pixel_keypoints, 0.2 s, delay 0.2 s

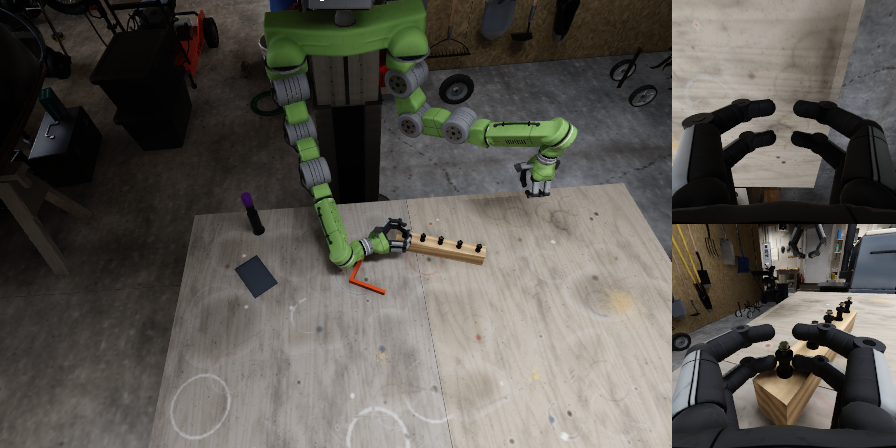R 257 22 1444, 92 -34 18, 38 74 -56, 15, tips 18 -16 131, 18 16 130, -18 16 131, -18 -16 131. L 661 -115 1385, 7 58 81, -6 -81 58, 16, tips 18 16 131, 18 -16 131, -18 -16 131, -18 16 131. Base. Camera 1286, -7 -58 -81

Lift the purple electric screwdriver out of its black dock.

R534525486562500488568514484t500500500i500499500m500499500r500500500 L704412500690444498694452502t500500500i500500500m500500500r500500500 B500500500
